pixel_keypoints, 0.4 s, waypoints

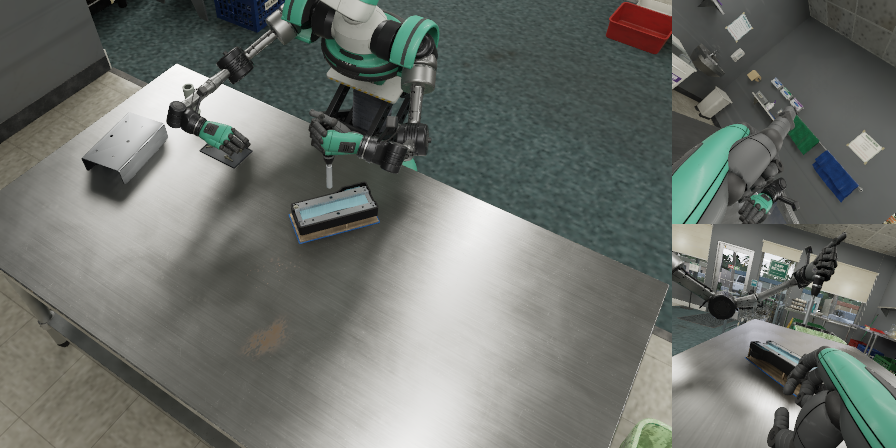R -274 -232 1781, 63 45 63, 64 14 -75, 6, tips 18 32 106, 18 63 108, 7 43 74, -10 40 66, -21 39 60. L -49 -272 1467, -56 -70 45, 81 -34 48, 0, tips 67 -95 79, 22 -43 75, 5 -41 74, -11 -38 72, -29 -43 73. Base. Camera 1349, -1 -63 -77

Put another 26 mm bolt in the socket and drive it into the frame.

R378344506401379512405378518t500502499i500498499m500500499r500500499l500500499 L526373486501325488494328487t497498500i500500497m500500495r500499497l500500499 B500500500
